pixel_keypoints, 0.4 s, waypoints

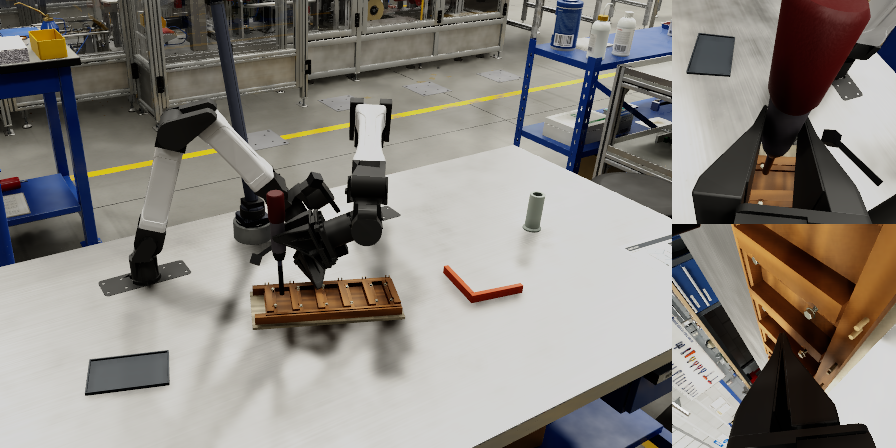R -41 130 1498, 52 81 -26, -27 45 85, 0. L -114 19 1372, -92 36 13, -6 -47 88, 29. Camera 873, 2 -88 -48

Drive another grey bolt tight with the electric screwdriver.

R453520500481584498479591502 L490487500435512499434526505
